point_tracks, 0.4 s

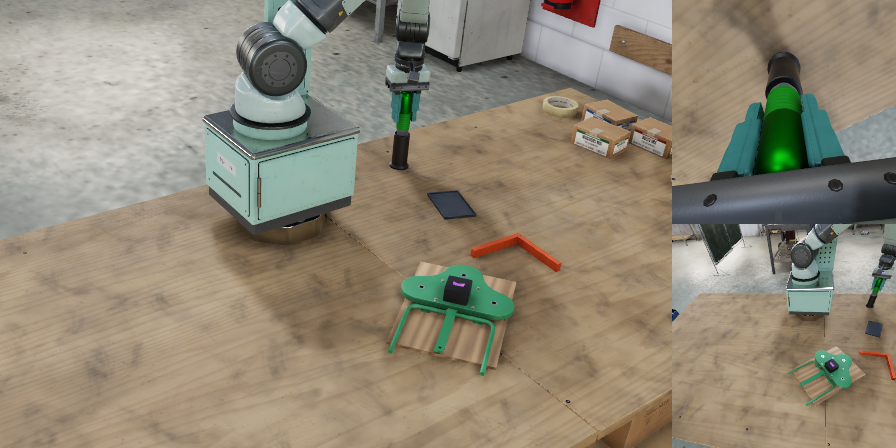R 164 -263 2058, -5 85 53, -97 8 -22, 32. Camera 1736, 5 -85 -52
0: (407.7, 67.5, 1.995)
1: (413.3, 113.8, 2.064)
2: (392.6, 114.9, 2.053)

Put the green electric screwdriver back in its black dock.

0: (407.8, 68.6, 1.996)
1: (417.0, 114.6, 2.068)
2: (388.4, 115.9, 2.052)
